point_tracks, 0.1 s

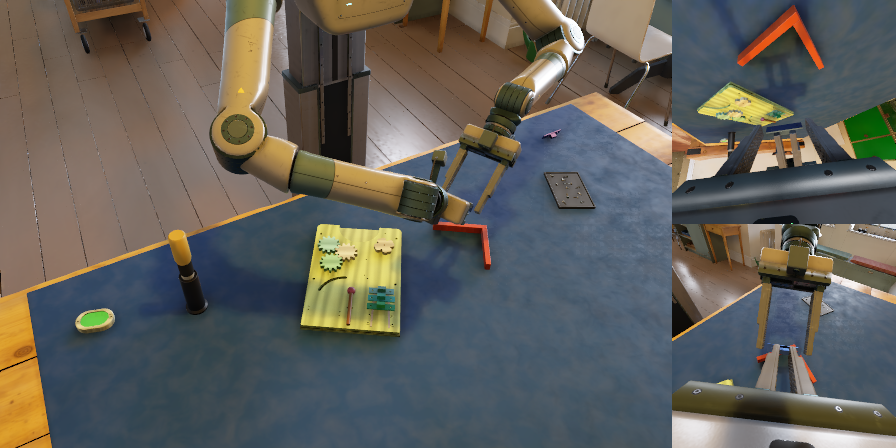R 269 -46 1223, 48 0 88, 80 41 -43, 17. L 282 -54 1239, -48 88 -5, 80 41 -44, 78. Base. Camera 1736, 0 -72 -69
0: (439.0, 200.7, 1.118)
1: (448.4, 199.1, 1.231)
2: (463.2, 205.6, 1.215)
10: (484.6, 152.6, 1.244)
11: (479.9, 207.7, 1.217)
12: (440.6, 190.6, 1.260)
base: (0.000, 0.000, 0.000)

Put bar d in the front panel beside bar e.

0: (439.1, 200.6, 1.117)
1: (451.9, 200.5, 1.227)
2: (459.9, 204.1, 1.219)
10: (489.7, 144.6, 1.248)
11: (485.1, 199.5, 1.222)
12: (445.8, 182.5, 1.264)
